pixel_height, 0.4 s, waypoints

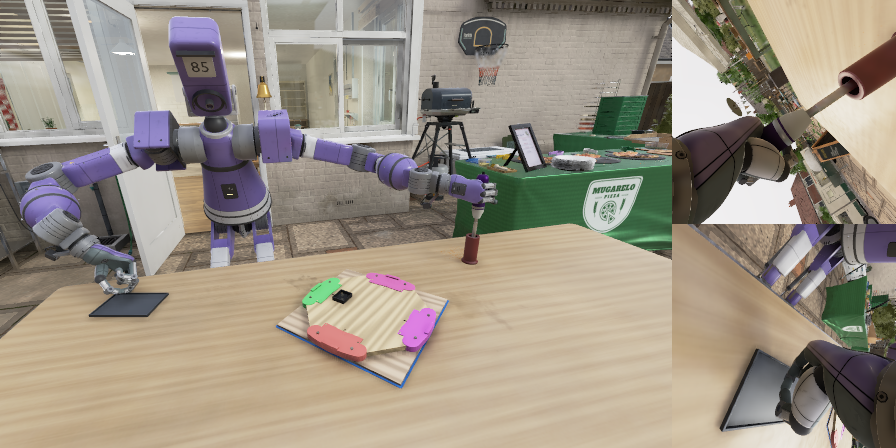R -561 436 667, 40 72 -56, 52 33 79, 0, tips 17 40 106, 19 51 107, 7 44 66, -10 42 59. L 464 253 869, 97 7 24, -23 -3 97, 0, tips 35 -64 102, 20 -37 68, 6 -36 67, -10 -33 62. Base. Camera 464, -1 36 93, 100 3 0

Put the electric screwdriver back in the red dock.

R122294028500500500501t501502499i501498499m500500501r500499500 L494200188500500501500t499499499i500493490m500490491r499490491 B500500500
